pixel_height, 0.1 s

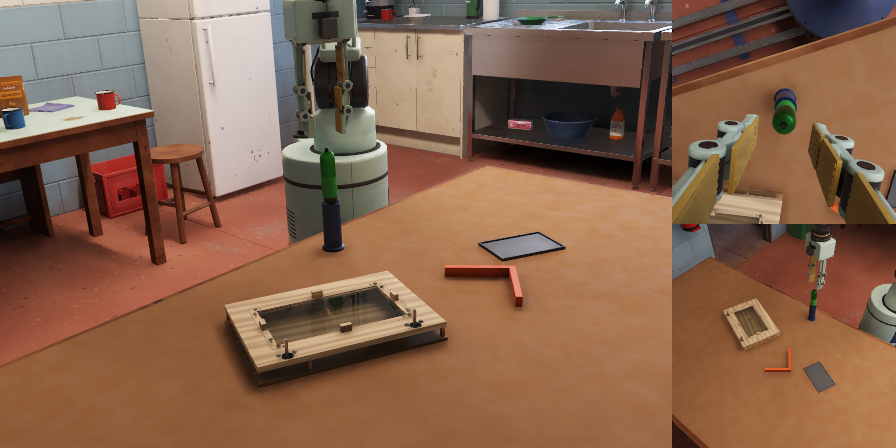R -38 299 1392, 0 100 1, 93 0 36, 55. Base. Camera 574, -2 35 94, 100 5 0

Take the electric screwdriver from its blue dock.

R324136245
